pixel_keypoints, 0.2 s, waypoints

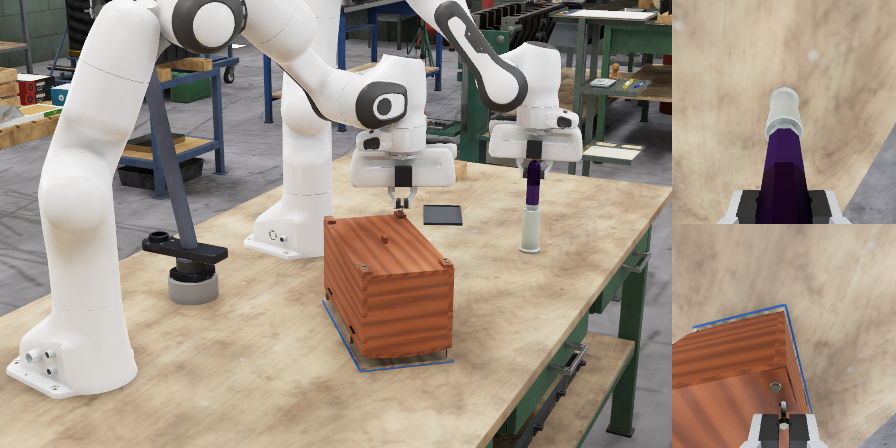R 128 -43 1877, 2 95 32, 100 -1 -3, 6. L 439 -113 2150, 1 95 31, 97 8 -25, 28. Camera 757, -1 -95 -32

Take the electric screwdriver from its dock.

R565376500559466500569466500 L699334498700415500691414496
